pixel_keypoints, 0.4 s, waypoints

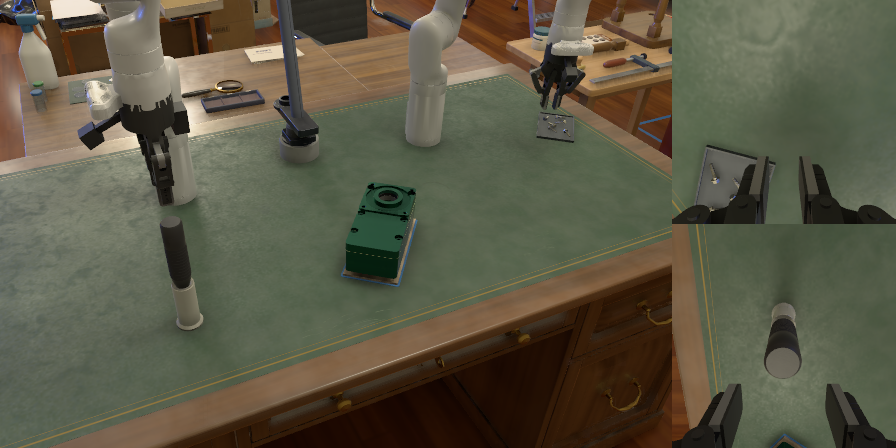R -267 -63 960, 0 80 60, -40 -55 73, 54. L 525 -305 1535, 0 80 60, -100 0 0, 20. Camera 829, 0 -80 -60

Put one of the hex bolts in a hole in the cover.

R311330500 L737211570720280562733276573
